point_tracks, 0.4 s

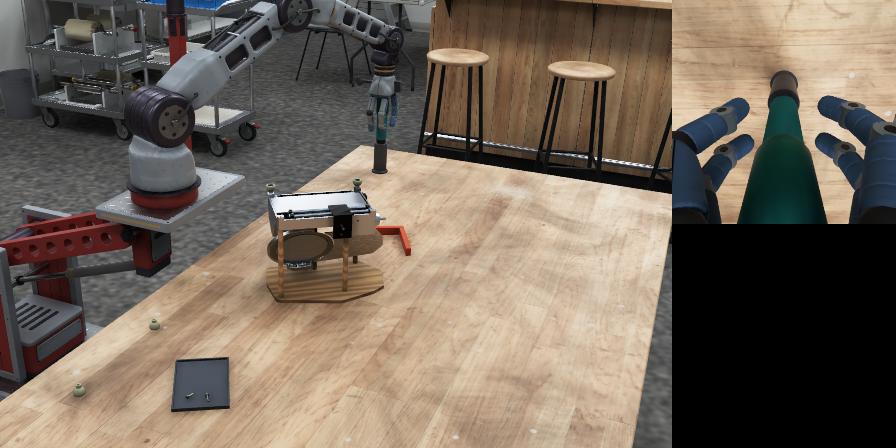R 136 -293 2373, -2 92 40, 41 -35 84, 57, tips 18 -37 147, 18 37 147, -18 37 147, -18 -37 147. Base. Camera 825, 2 -92 -40
0: (382.9, 83.3, 2.325)
1: (376.3, 126.8, 2.340)
2: (385.7, 120.3, 2.405)
3: (0.018, -0.037, 0.147)
4: (0.018, 0.037, 0.147)
5: (-0.018, 0.037, 0.147)
6: (-0.018, -0.037, 0.147)
base: (0.000, 0.000, 0.000)

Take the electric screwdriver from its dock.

0: (382.9, 84.2, 2.327)
1: (376.2, 127.7, 2.341)
2: (385.7, 121.1, 2.407)
5: (-0.018, 0.036, 0.147)
6: (-0.018, -0.036, 0.147)
